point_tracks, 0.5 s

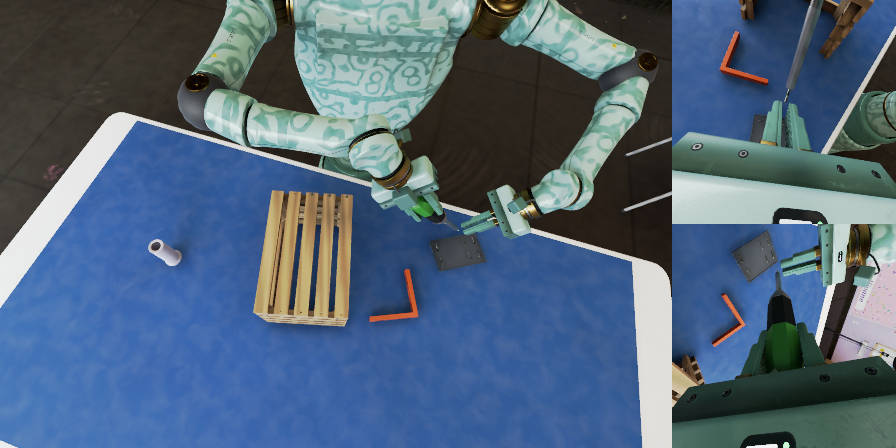R 182 -25 639, 62 50 61, 78 -30 -54, 34. L 324 9 782, -70 38 61, -16 -91 38, 7. Base. Camera 910, 2 -40 -92
0: (396.3, 174.8, 0.566)
1: (413.8, 214.7, 0.654)
2: (439.2, 206.0, 0.624)
10: (518.8, 206.7, 0.709)
11: (465.6, 221.8, 0.787)
12: (469.2, 232.0, 0.777)
base: (0.000, 0.000, 0.000)

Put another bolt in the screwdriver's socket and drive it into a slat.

0: (373.5, 150.8, 0.547)
1: (388.4, 198.9, 0.634)
2: (409.9, 194.0, 0.612)
10: (506.9, 201.6, 0.725)
11: (461.3, 224.9, 0.807)
12: (467.8, 234.5, 0.797)
